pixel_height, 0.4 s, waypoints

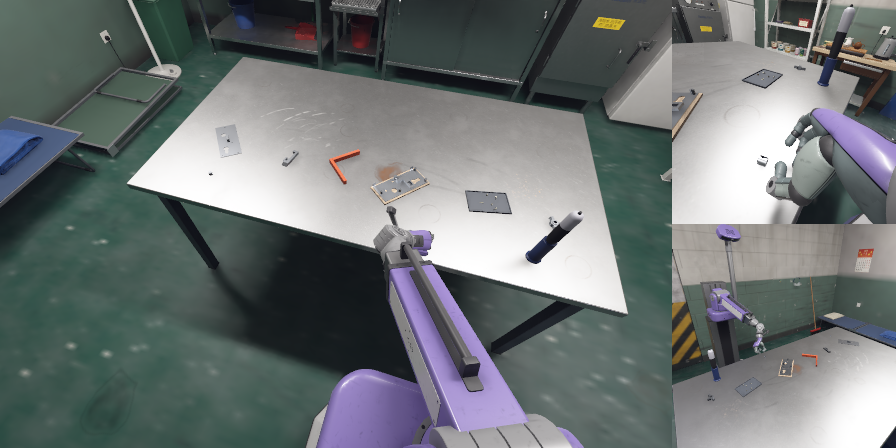R 249 862 546, -1 87 50, 100 1 0, 10, tips 17 27 104, 18 68 105, 6 36 86, -8 32 78, -19 32 71. Base. Head 17 55. Camera 894, 0 82 57, 100 0 0

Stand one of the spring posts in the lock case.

R408235000500498501501t500500500i500501500m500500500r500500500l500500500 B500500500
